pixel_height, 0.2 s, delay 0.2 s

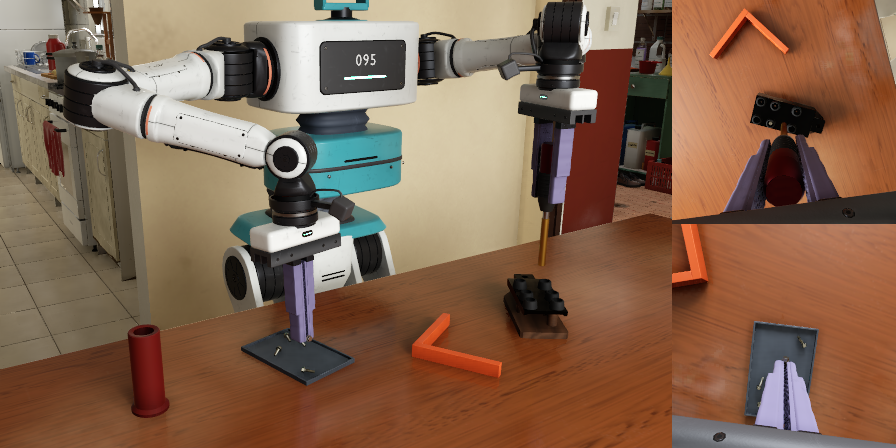R -50 432 898, 4 100 -3, -72 1 -69, 3. L 338 262 1048, 0 100 0, -35 0 94, 32. Base. Camera 480, 0 29 96, 100 0 0

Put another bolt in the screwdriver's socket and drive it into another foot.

R349308068484461478497 L547191219500500500490 B500500500
